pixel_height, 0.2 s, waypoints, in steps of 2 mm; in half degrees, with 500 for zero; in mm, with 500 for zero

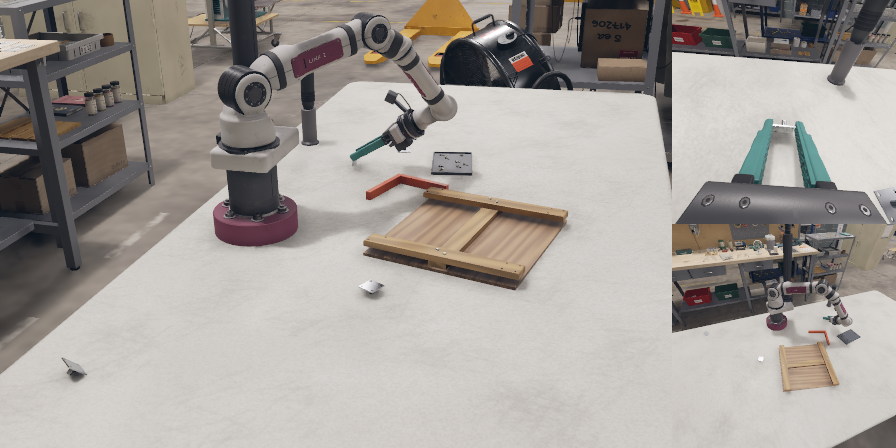R 33 625 1793, -79 53 31, 36 0 93, 31. Camera 1419, -1 41 91, 100 4 0

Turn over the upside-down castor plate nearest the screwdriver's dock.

R357153397500500500498
